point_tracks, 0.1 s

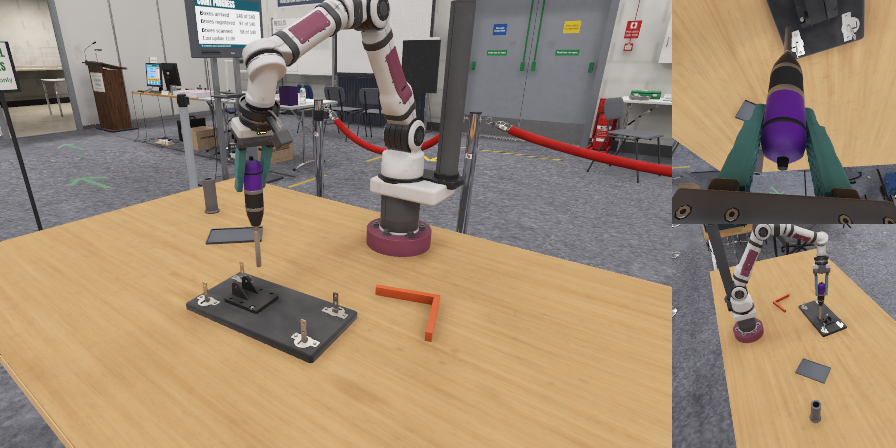R -167 -80 820, -23 72 66, -84 20 -51, 36. Camera 1232, 0 -93 -38
0: (255.7, 129.0, 0.741)
1: (262.7, 179.9, 0.834)
2: (235.8, 184.3, 0.805)

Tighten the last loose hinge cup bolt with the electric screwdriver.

0: (255.7, 128.3, 0.740)
1: (260.3, 179.7, 0.831)
2: (238.2, 183.3, 0.807)
